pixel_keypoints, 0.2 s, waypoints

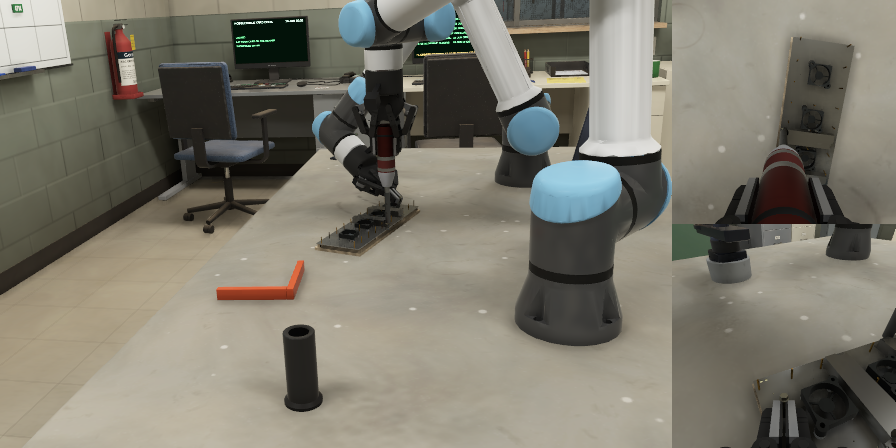R 134 -67 1572, 57 66 -49, -77 23 -59, 2. L 102 -165 1371, 5 95 31, -93 -7 35, 36. Camera 463, -5 -95 -31

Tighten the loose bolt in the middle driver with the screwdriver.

R525410500558456499553457501 L547290500537378499559379502
